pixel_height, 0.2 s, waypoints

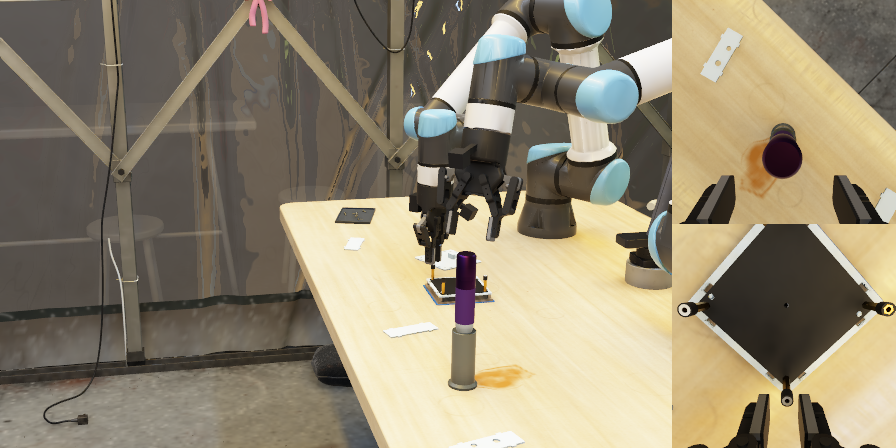R 201 574 1834, -1 100 0, -60 -1 -80, 19. L 211 389 1376, -16 96 -22, -82 0 58, 63. Camera 656, 0 27 96, 100 1 0

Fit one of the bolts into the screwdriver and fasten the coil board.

R420228111500500499500 L471225266500501499500
